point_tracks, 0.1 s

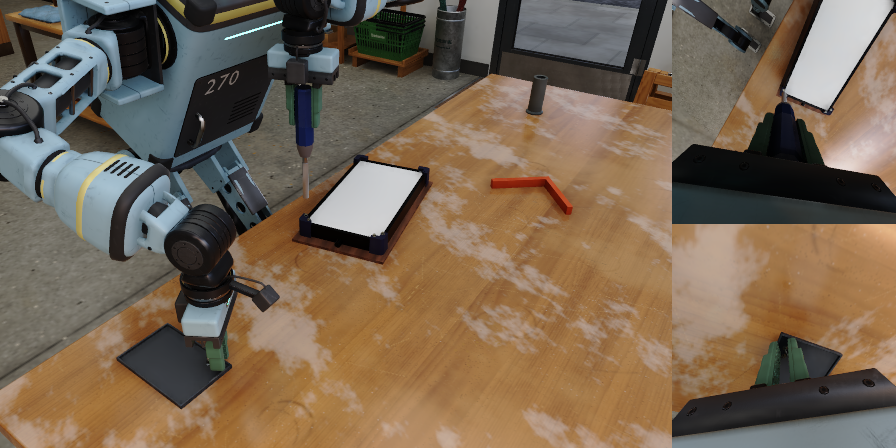R -171 194 844, 0 84 55, -7 55 -83, 13. L -55 -185 1016, -1 84 55, 97 15 -20, 30. Base. Camera 645, 0 -84 -55
0: (208.3, 292.3, 0.778)
1: (220.6, 347.7, 0.858)
2: (215.4, 364.2, 0.830)
10: (302.3, 48.9, 0.950)
11: (317.2, 119.0, 1.011)
12: (290.0, 115.9, 1.021)
base: (0.000, 0.000, 0.000)

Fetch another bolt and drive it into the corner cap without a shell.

0: (208.4, 294.5, 0.780)
1: (220.7, 349.5, 0.860)
2: (215.5, 366.0, 0.832)
10: (301.7, 47.8, 0.949)
11: (308.4, 117.1, 1.013)
12: (297.5, 115.8, 1.017)
